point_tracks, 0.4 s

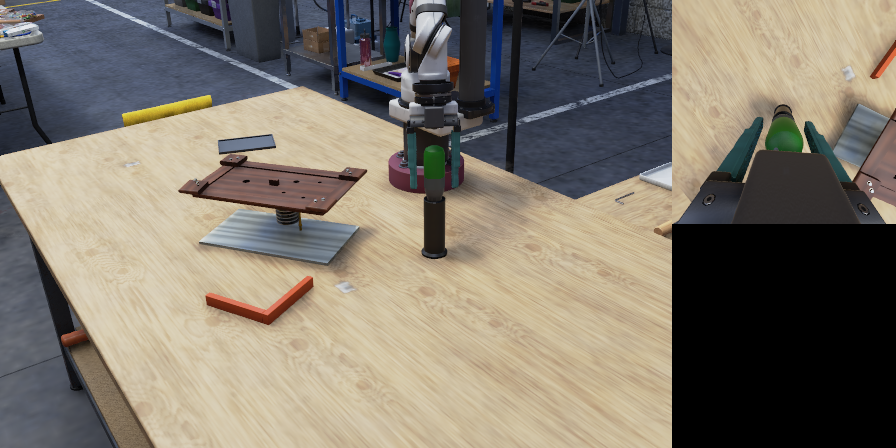R 174 -76 1288, 5 97 26, -100 2 9, 60. Camera 667, -6 -89 -45
0: (432.3, 111.9, 1.258)
1: (456.2, 179.3, 1.285)
2: (410.4, 180.7, 1.292)

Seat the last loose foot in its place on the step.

0: (431.7, 81.7, 1.245)
1: (455.8, 150.5, 1.272)
2: (409.6, 152.1, 1.279)
